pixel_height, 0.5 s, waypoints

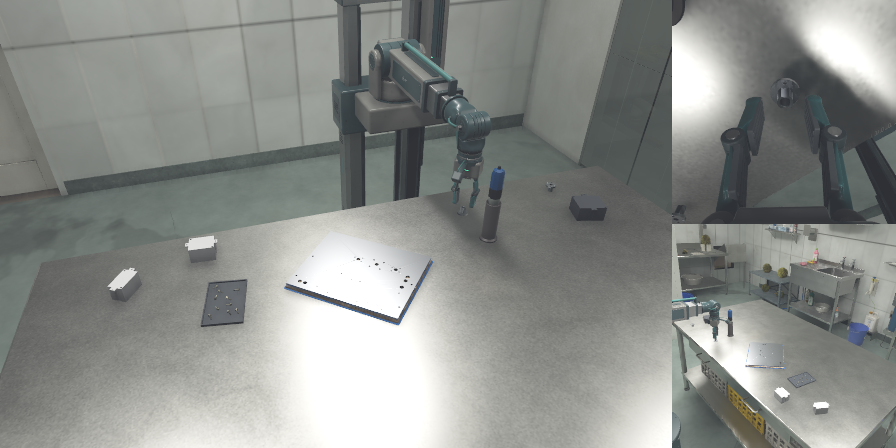R 338 784 1241, 0 100 0, -88 0 48, 36. Base. Camera 831, -2 57 82, 100 4 0

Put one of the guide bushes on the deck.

R462206022500503500500
